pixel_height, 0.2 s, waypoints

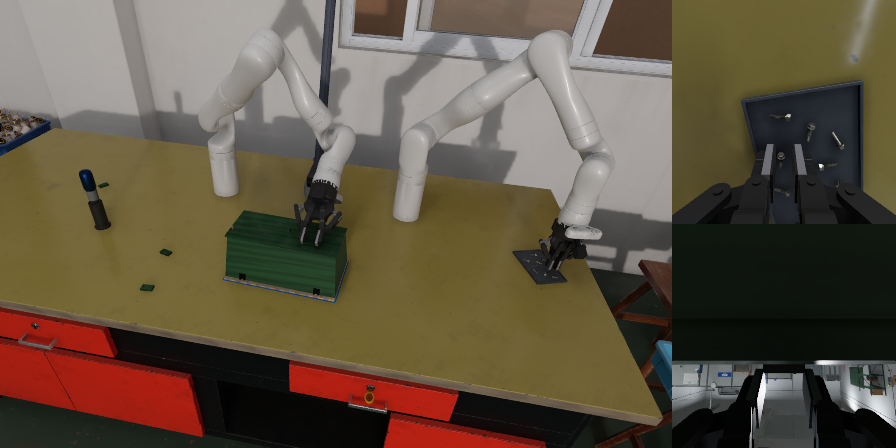R -33 650 866, -20 49 -85, 97 0 -23, 30. L 681 768 938, 0 100 0, -100 0 1, 13. Camera 809, 3 58 82, 100 -5 0

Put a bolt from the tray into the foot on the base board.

R311235158499500500490
